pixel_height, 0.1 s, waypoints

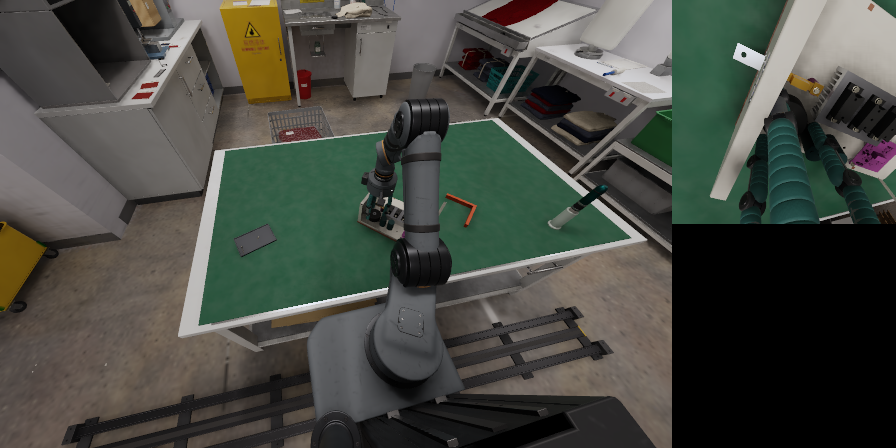R 162 717 596, 0 100 1, 82 0 58, 60. Base. Camera 766, 0 80 60, 100 0 0

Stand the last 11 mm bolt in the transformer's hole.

R374209064 B500500500
